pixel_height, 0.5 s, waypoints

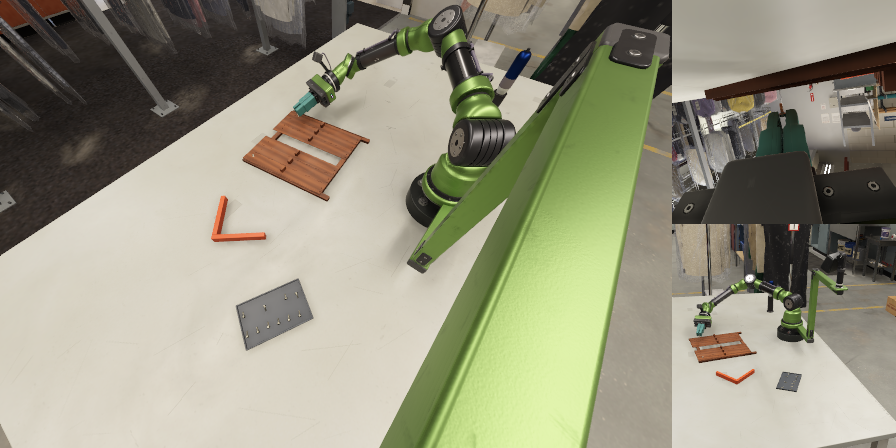R -124 478 696, -77 34 -53, 56 -1 -83, 6. Camera 528, 0 88 48, 100 0 0

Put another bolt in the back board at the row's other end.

R296108046500500500494
